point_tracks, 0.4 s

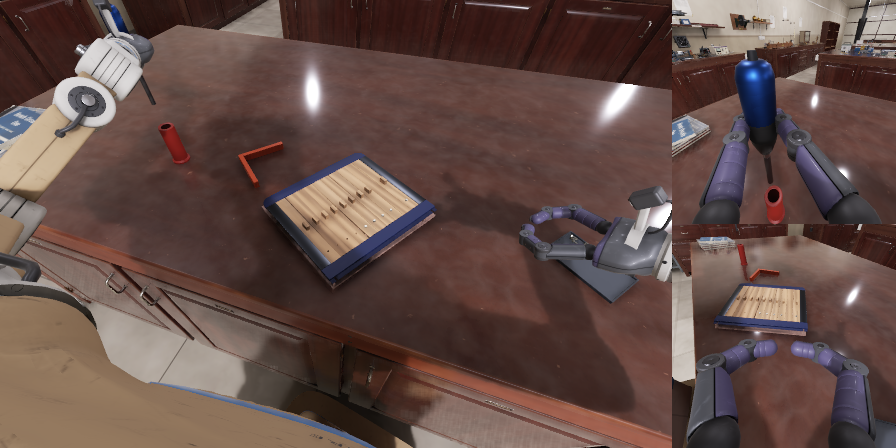R 295 -2 465, -62 -26 74, 74 -52 43, 14, tips 0 -15 130, 0 15 130. L -423 -392 633, -30 -65 70, 95 -25 17, 20, tips 0 -8 150, 0 -44 156. Base. Head 28 50. Camera 544, 0 -64 -77
0: (628.4, 246.2, 0.376)
1: (519.6, 227.2, 0.458)
2: (529.6, 216.1, 0.473)
3: (0.000, -0.015, 0.130)
4: (0.000, 0.015, 0.130)
10: (124.0, 52.0, 0.549)
11: (145.1, 36.5, 0.636)
12: (125.1, 39.3, 0.629)
13: (0.000, -0.008, 0.150)
14: (0.000, -0.044, 0.156)
base: (0.000, 0.000, 0.000)
head: (0.489, 0.874)

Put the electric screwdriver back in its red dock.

0: (628.4, 246.2, 0.376)
1: (519.5, 227.3, 0.458)
2: (529.6, 216.0, 0.473)
3: (0.000, -0.016, 0.131)
10: (127.0, 58.1, 0.556)
11: (143.9, 42.5, 0.642)
12: (131.4, 44.3, 0.638)
13: (0.004, -0.059, 0.106)
14: (-0.004, 0.025, 0.139)
head: (0.487, 0.874)
